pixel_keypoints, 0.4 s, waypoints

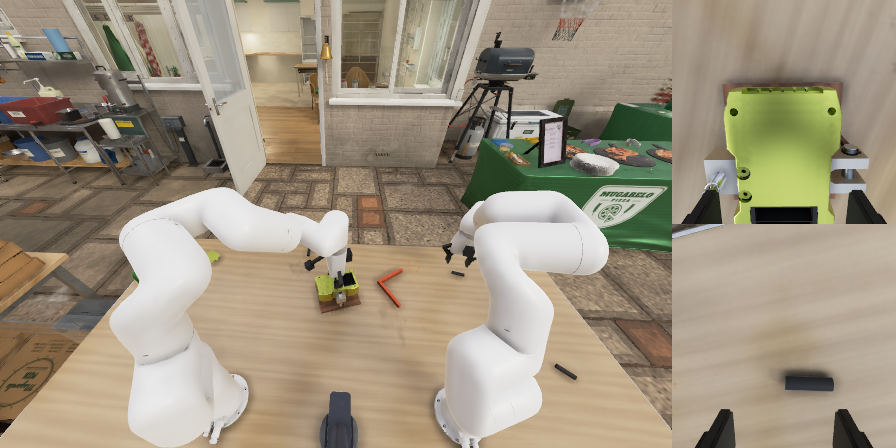R 509 150 933, 0 75 66, 96 18 -21, 66. L -2 189 834, -1 76 65, -23 -64 73, 80. Camera 816, 0 -75 -66

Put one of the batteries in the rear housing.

R631522500 L499537486496555488502587487
